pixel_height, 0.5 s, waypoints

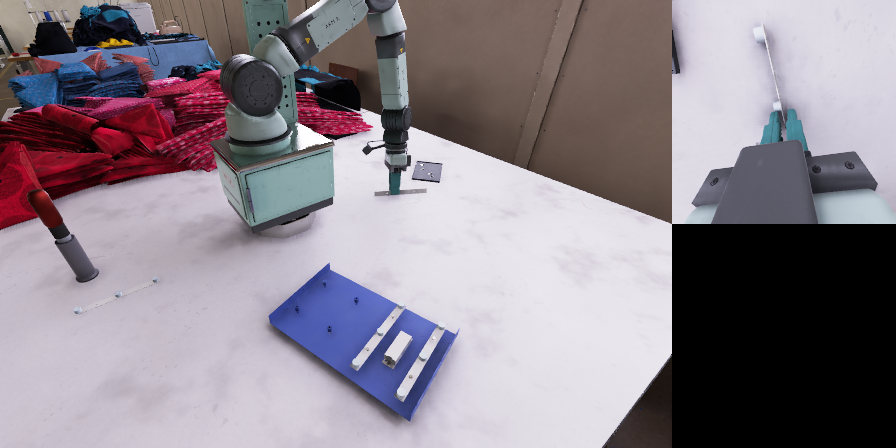R 173 535 938, 2 98 -17, 8 -17 -98, 12. Camera 553, -2 58 82, 100 3 0

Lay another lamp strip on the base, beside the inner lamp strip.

R393189017500500500488
